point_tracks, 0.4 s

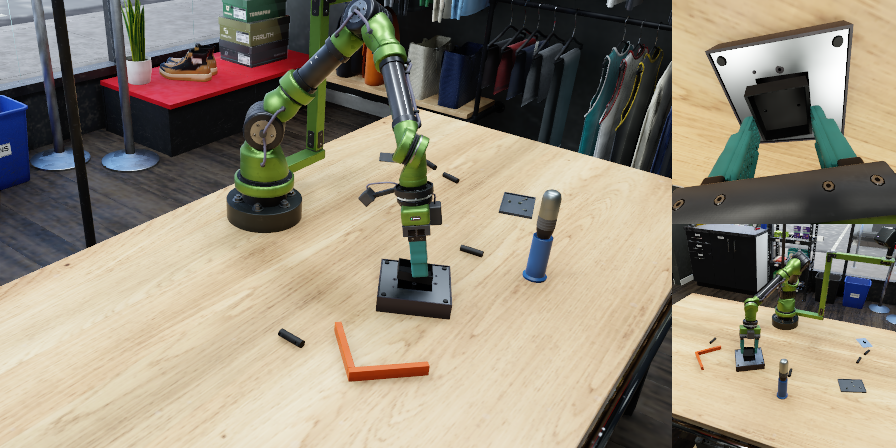R 155 72 1267, 12 92 37, 11 -38 92, 55. Camera 732, 5 -88 -48
0: (413.9, 201.1, 1.223)
1: (418.8, 270.5, 1.233)
2: (418.6, 253.2, 1.301)

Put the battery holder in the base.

0: (414.5, 207.2, 1.228)
1: (418.9, 274.9, 1.243)
2: (418.7, 259.5, 1.302)
